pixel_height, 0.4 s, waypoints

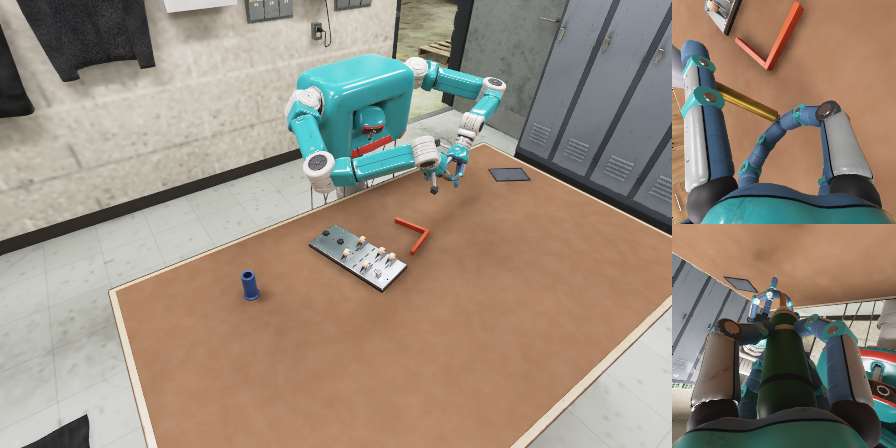R 329 648 1039, 42 65 63, -68 -24 69, 28, tips 0 -21 121, 22 0 122, 0 20 123, -19 0 122. L 396 751 1131, -38 77 -52, -68 14 72, 0, tips 0 5 111, 85 0 118, 0 -6 111, -84 0 118. Base. Camera 895, 0 65 76, 100 0 0

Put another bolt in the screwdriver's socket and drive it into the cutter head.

R437168247500500500485t500530480i457499461m502457462r541499464 L446179144t500494496i500500500m500511491r498500499 B500500500
